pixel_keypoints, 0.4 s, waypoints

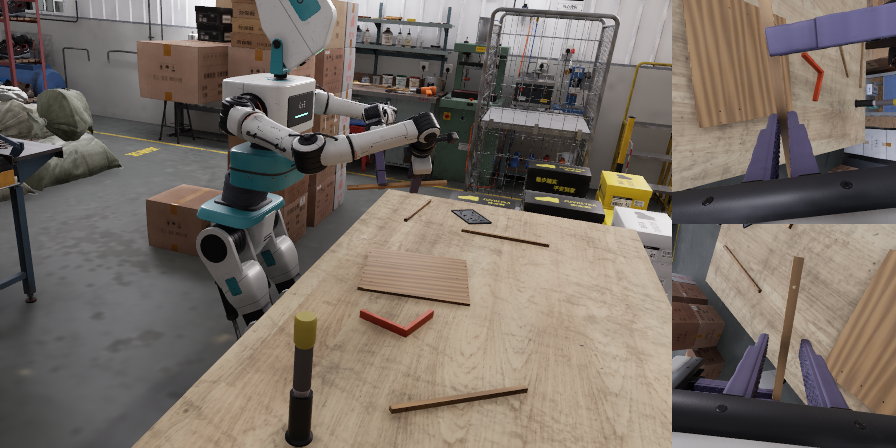R 227 -123 1644, 0 48 88, 5 88 -48, 40. L 136 -121 1655, 6 88 -47, -1 -47 -88, 11. Base. Camera 678, 7 -94 -35

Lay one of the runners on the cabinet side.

R581402500575432494576440506 L541389500545435503544441497
